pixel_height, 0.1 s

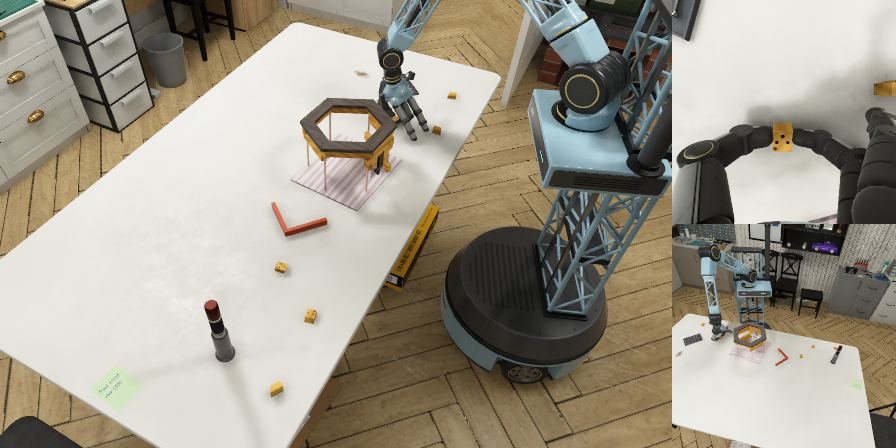R 223 1143 1572, 17 98 6, 64 -6 -77, 21, tips 0 -25 158, 30 110 168, 0 19 160, -30 112 167. Base. Camera 1154, 0 73 68, 100 0 0

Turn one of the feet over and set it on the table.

R397113040503508496485t500502500i500500500m500497499r500499501
